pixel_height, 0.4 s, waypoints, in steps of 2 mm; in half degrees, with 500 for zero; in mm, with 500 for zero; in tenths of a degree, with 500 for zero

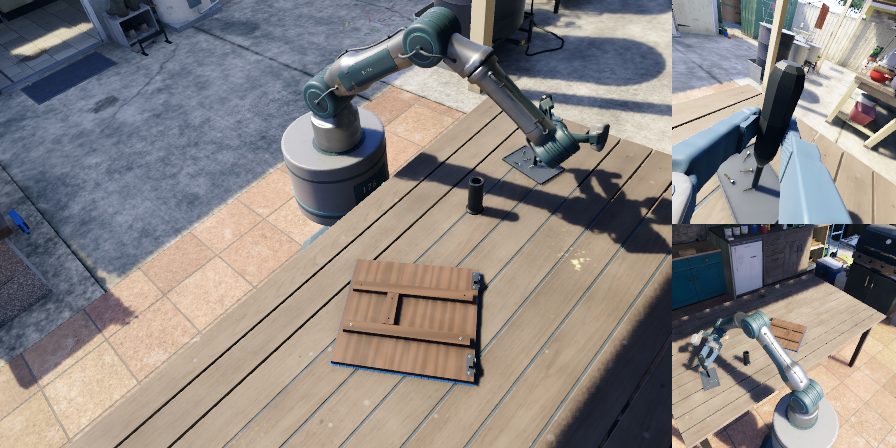R 449 854 1119, 24 36 90, 97 0 -26, 29. Base. Camera 1770, -11 72 69, 99 15 0

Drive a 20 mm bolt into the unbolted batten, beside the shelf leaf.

R550119457500500500471
